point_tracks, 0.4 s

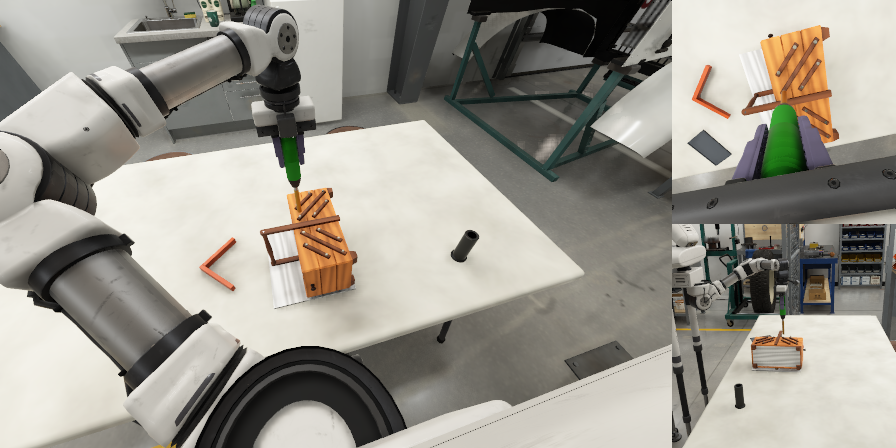R -98 -141 556, 0 65 76, 97 -19 17, 32. Base. Head -16 49. Camera 670, 0 -66 -76
0: (281.5, 102.7, 0.465)
1: (278.3, 160.1, 0.552)
2: (302.2, 156.5, 0.560)
base: (0.000, 0.000, 0.000)
head: (-0.277, 0.857)

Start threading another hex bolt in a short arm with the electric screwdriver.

0: (290.5, 90.5, 0.492)
1: (288.2, 146.8, 0.579)
2: (306.7, 144.2, 0.586)
head: (-0.276, 0.857)
